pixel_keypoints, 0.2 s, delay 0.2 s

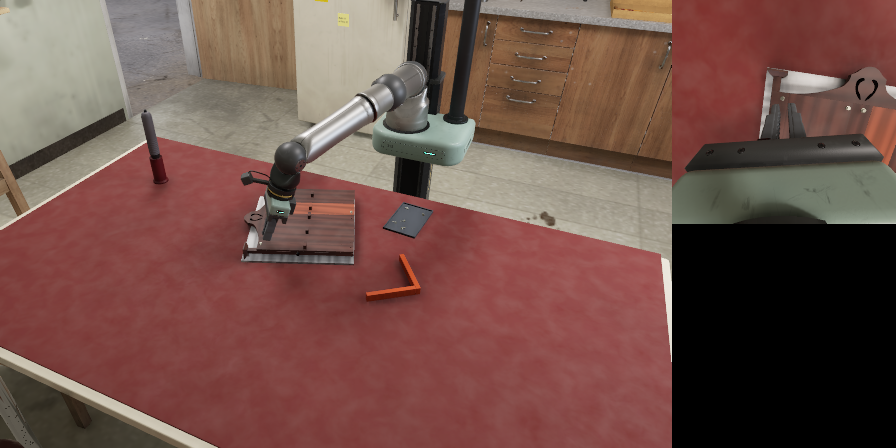R -177 24 1324, -32 80 51, -19 -58 79, 11. Base. Camera 1616, 0 -81 -58

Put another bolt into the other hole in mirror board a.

R457435495456501499453488503 B500500500
